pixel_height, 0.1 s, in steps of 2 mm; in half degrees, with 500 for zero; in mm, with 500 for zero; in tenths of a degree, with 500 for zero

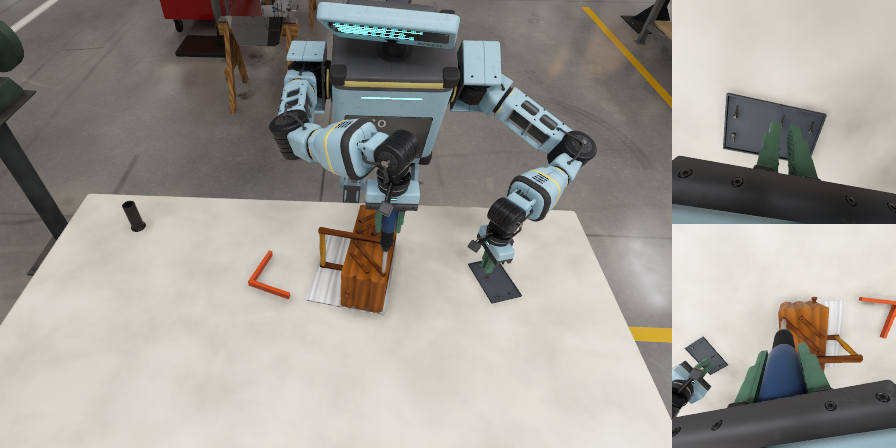R 119 732 708, 0 100 0, -100 0 5, 34. L 434 1002 807, 0 100 0, -25 0 97, 11. Base. Camera 1823, 0 71 70, 100 0 0

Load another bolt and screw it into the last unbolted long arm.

R387226545500500500467 L486266409 B500500500
